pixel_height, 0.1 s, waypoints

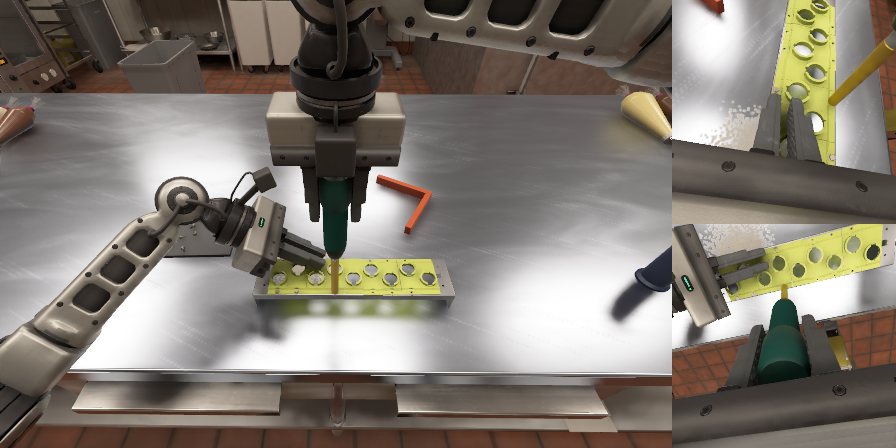R -1 222 247, -1 100 3, 100 1 0, 34. L -31 376 301, 82 57 0, 0 0 -100, 8. Base. Head 0 45. Camera 436, 0 71 71, 100 0 0

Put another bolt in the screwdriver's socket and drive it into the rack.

R334210210498501499490 L316258056500500501501 B501500500 E499496
